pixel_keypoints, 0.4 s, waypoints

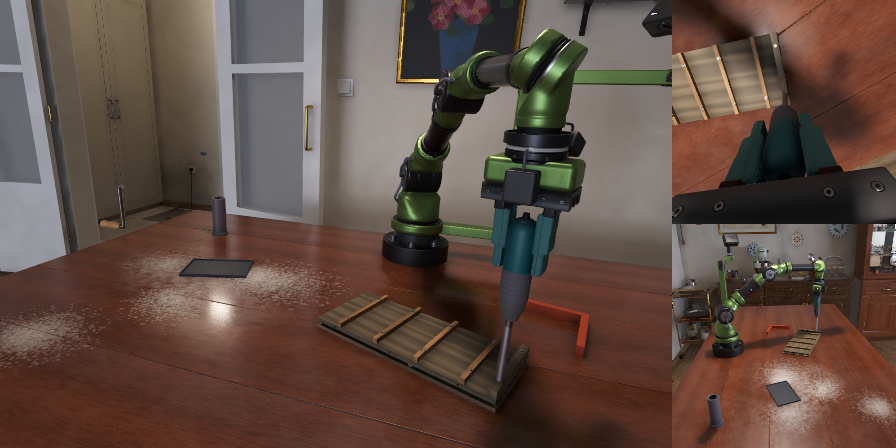R 223 42 494, 0 95 31, 76 20 -62, 34. Camera 371, 3 -96 -27

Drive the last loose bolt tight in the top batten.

R695407501662547495700562507
